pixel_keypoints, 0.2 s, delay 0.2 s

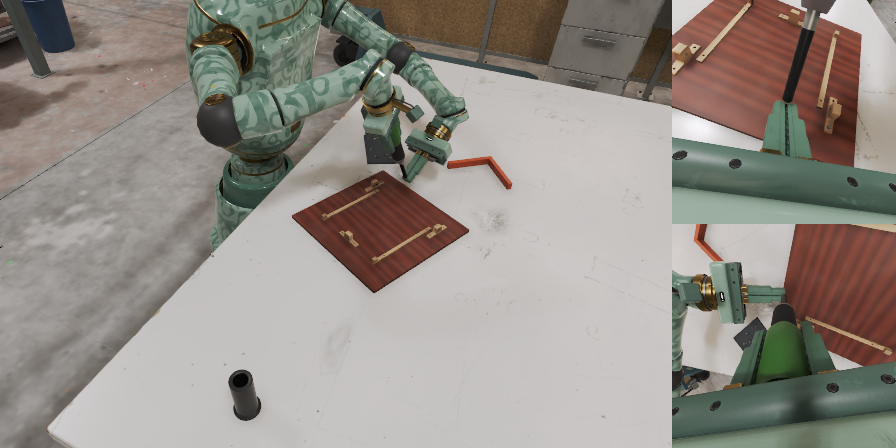R 129 -191 1069, 30 43 85, -38 87 -31, 36. L 187 -122 1221, -56 82 -10, -75 -45 48, 1. Base. Camera 792, 0 -74 -68

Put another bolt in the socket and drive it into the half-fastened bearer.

R544324504557369498554380509 L596371498569426495572429498 B500500500
